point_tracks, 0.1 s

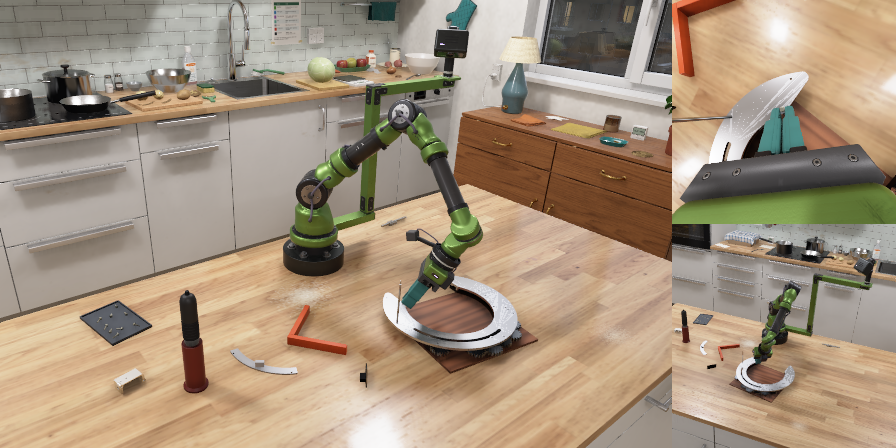R 172 179 1295, -52 75 40, 23 -32 92, 6. Camera 747, 3 -91 -42
0: (439.0, 262.1, 1.247)
1: (407.7, 301.7, 1.283)
2: (408.9, 296.7, 1.307)

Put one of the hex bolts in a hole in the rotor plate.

0: (439.1, 262.8, 1.246)
1: (407.9, 301.7, 1.285)
2: (408.9, 297.8, 1.303)
